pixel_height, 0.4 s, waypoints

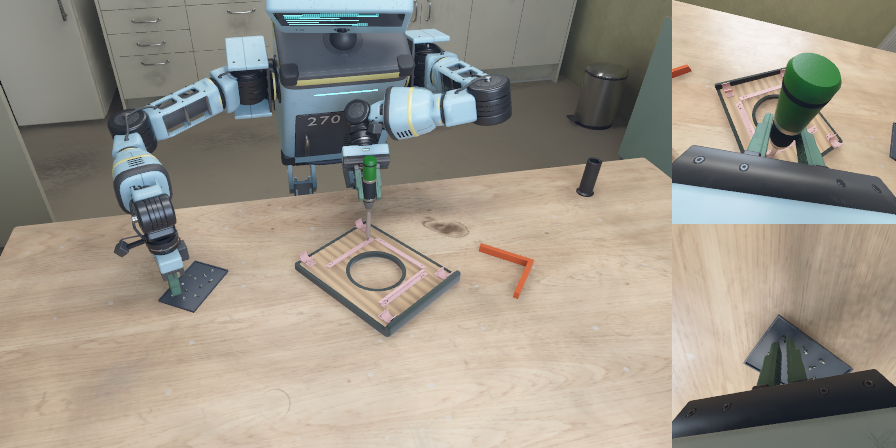R -378 847 888, 0 100 -1, -46 1 89, 9. L 71 709 1053, 8 57 -82, -100 1 -10, 31. Base. Camera 876, -1 60 80, 100 1 0

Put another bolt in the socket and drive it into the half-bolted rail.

R176289021501535500501 L369194165500500500469 B500500500
